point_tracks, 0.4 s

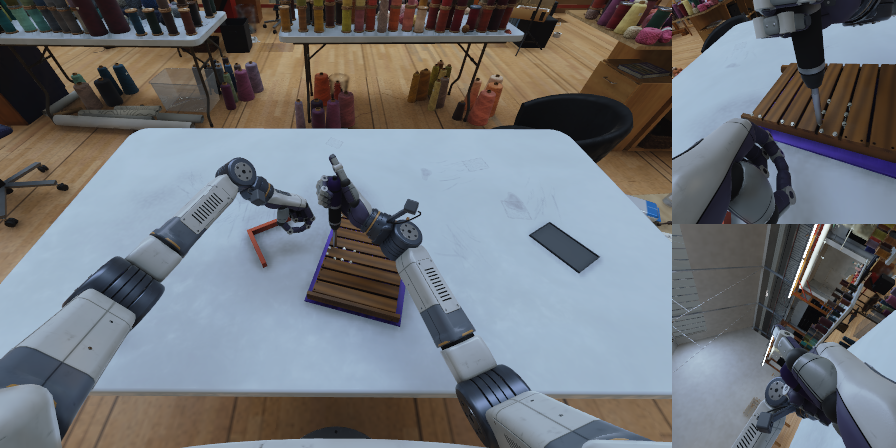R -55 -68 584, -95 -3 -32, -14 -86 49, 0, tips 67 96 78, 21 37 77, 5 36 75, -11 34 72, -29 45 71. L -95 23 761, 17 84 51, -87 37 -31, 0, tips 18 -41 106, 20 -52 107, 7 -45 62, -10 -43 56, -22 -42 51. Base. Head 0 49. Camera 648, 0 -65 -76
0: (361.7, 194.0, 0.623)
1: (309.1, 194.1, 0.580)
2: (308.2, 186.3, 0.589)
3: (0.067, 0.096, 0.078)
4: (0.021, 0.037, 0.077)
5: (0.005, 0.036, 0.075)
6: (-0.011, 0.034, 0.072)
7: (-0.029, 0.045, 0.071)
10: (288.1, 191.5, 0.700)
11: (296.3, 232.8, 0.758)
12: (303.0, 230.0, 0.764)
13: (0.018, -0.041, 0.106)
14: (0.020, -0.052, 0.107)
15: (0.007, -0.045, 0.062)
16: (-0.010, -0.043, 0.056)
17: (-0.022, -0.042, 0.051)
base: (0.000, 0.000, 0.000)
head: (0.001, 0.862)

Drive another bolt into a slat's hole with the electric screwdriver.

0: (361.5, 196.6, 0.629)
1: (309.4, 197.0, 0.586)
2: (308.5, 189.2, 0.596)
3: (0.064, 0.096, 0.080)
4: (0.021, 0.036, 0.072)
5: (0.005, 0.038, 0.068)
6: (-0.012, 0.036, 0.065)
7: (-0.029, 0.044, 0.069)
10: (288.1, 191.5, 0.700)
11: (296.3, 232.9, 0.758)
12: (303.0, 230.1, 0.764)
13: (0.019, -0.046, 0.103)
14: (0.020, -0.048, 0.105)
17: (-0.021, -0.041, 0.051)
head: (0.004, 0.862)
